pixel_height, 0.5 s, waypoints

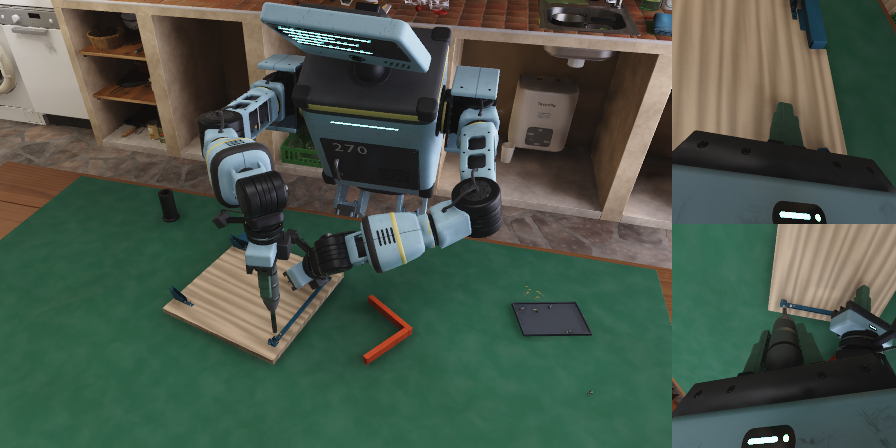R -139 702 738, -4 100 1, 10 0 99, 35. L -111 859 922, -46 74 48, 72 0 69, 0. Base. Camera 889, -1 60 80, 100 1 0

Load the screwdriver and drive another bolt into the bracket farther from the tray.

R267282188500500500490 L293275034500500500509
